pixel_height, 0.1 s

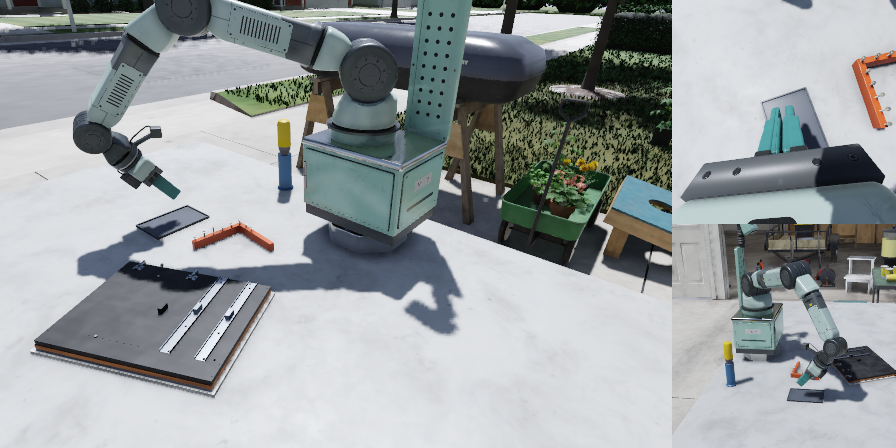R -394 451 960, 49 78 39, 67 -5 -74, 6. Camera 527, 1 48 88, 100 -3 0

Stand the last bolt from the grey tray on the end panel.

R171192088477490511501
